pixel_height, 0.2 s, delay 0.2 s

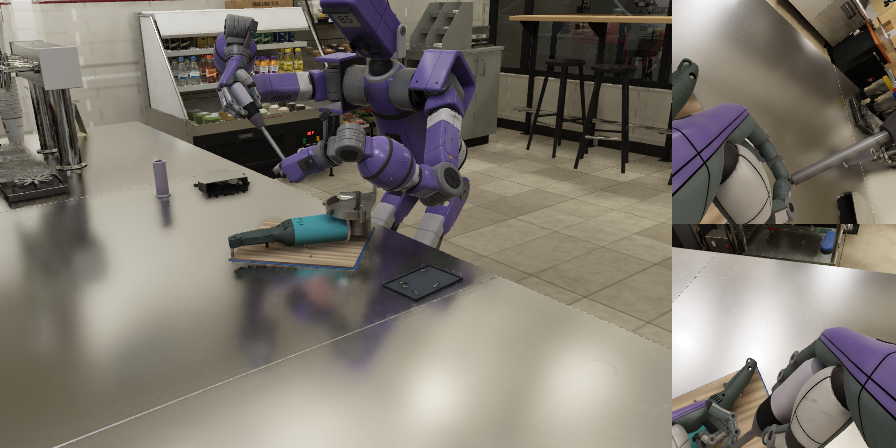R -222 259 1553, 53 81 -24, -76 33 -56, 29, tips 15 23 124, 24 67 125, 6 67 125, -10 43 55. L -138 393 1526, -38 24 89, 79 -43 45, 0, tips 16 -39 106, 19 -51 108, 7 -45 63, -10 -43 56. Base. Camera 572, -1 34 94, 100 2 0

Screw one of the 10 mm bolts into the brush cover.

R251110307500500500485t504530490i497484495m500486495 L284162180500500500501t501488492i503512491m500500500r499500500 B500500500
